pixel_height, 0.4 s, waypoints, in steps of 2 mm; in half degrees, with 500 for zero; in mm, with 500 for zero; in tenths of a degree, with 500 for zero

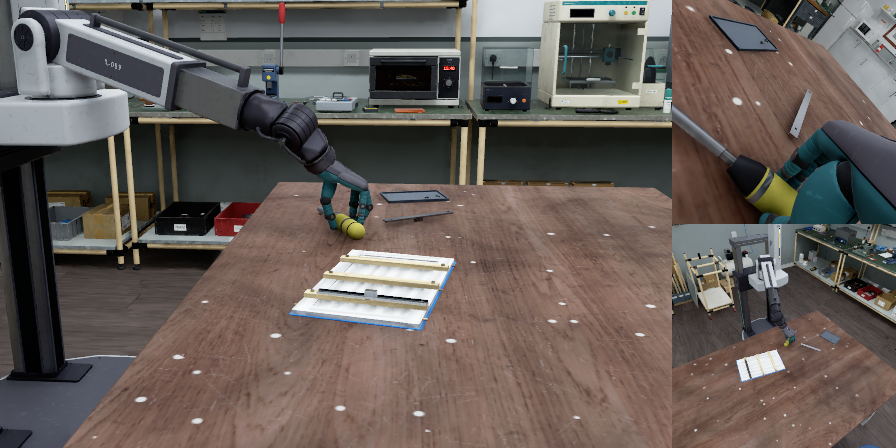R 18 384 1447, 0 100 0, 91 0 41, 28, tips 15 22 122, 20 64 123, 4 65 123, -12 65 119, -28 60 108. Base. Camera 1165, 0 26 97, 100 0 0

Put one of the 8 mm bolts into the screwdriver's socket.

R349210401501500500486t503530489i500482495m501494498r500497499l501500500 B500501500
